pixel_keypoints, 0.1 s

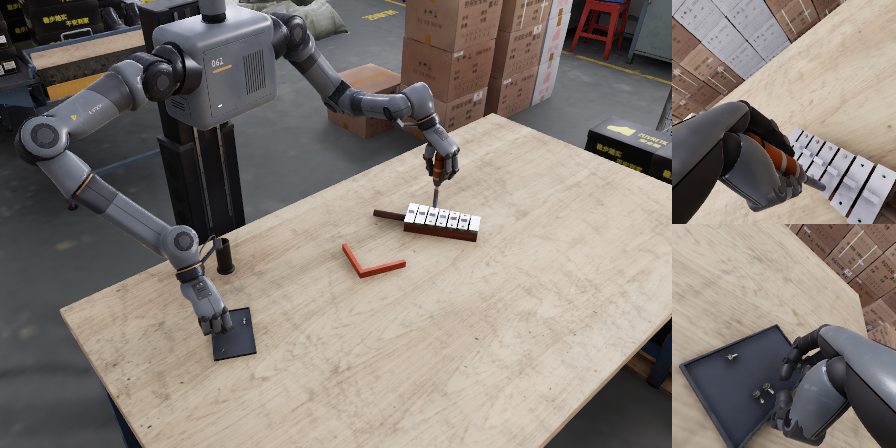R -277 241 1310, -2 79 61, 59 50 -63, 3, tips 17 33 107, 25 60 109, 6 44 75, -13 40 67. L 288 -138 1585, 1 79 61, -75 -40 53, 21, tips 17 -25 123, 25 -63 124, 6 -63 125, -14 -43 56. Base. Camera 991, -1 -81 -59

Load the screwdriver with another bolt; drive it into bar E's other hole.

R375598500379650498382657502t500501501i500500500m500500500r500500500 L605369500598422498605428502t504467487i499514495m500518491r500500500
